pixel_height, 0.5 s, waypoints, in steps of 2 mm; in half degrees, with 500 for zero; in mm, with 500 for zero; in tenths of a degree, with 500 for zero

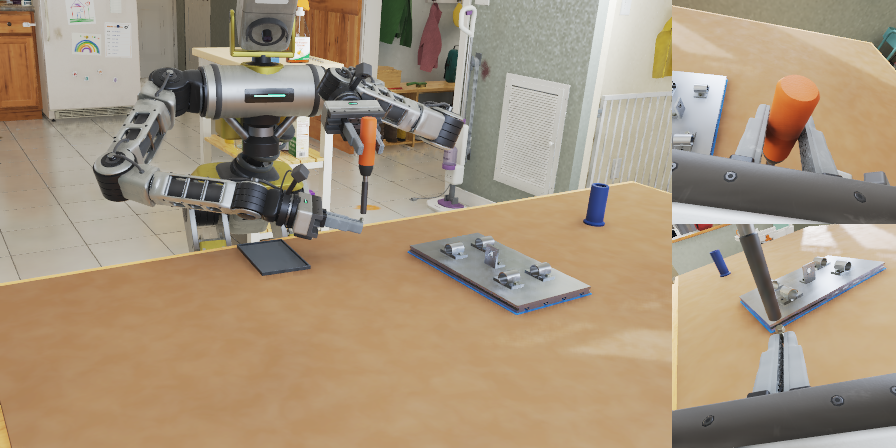R 59 460 1280, 97 22 5, 5 1 -100, 3. L 74 301 1274, 32 38 -87, -94 0 -34, 30. Base. Camera 1285, 2 34 94, 100 -4 0

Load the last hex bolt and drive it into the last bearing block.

R356224413499500499498 L368145492500500500490 B500500500
